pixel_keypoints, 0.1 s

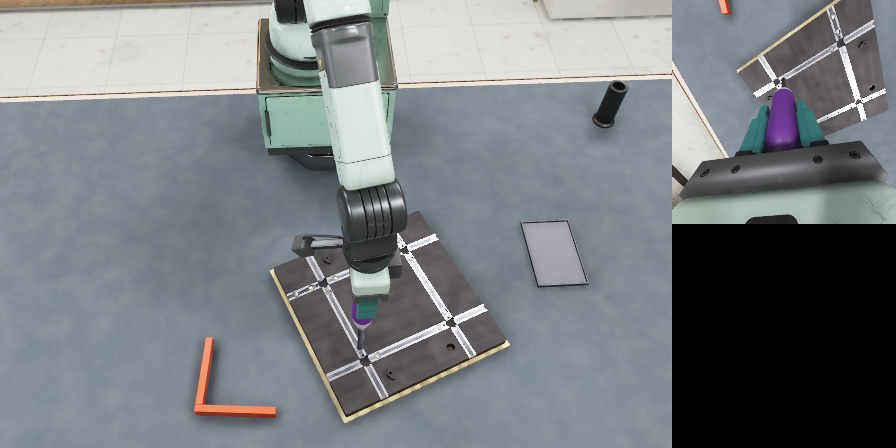R 43 112 992, 0 58 81, -9 -81 58, 34. Camera 1071, 0 -58 -81

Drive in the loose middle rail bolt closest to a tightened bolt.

R530549505528633507525594502
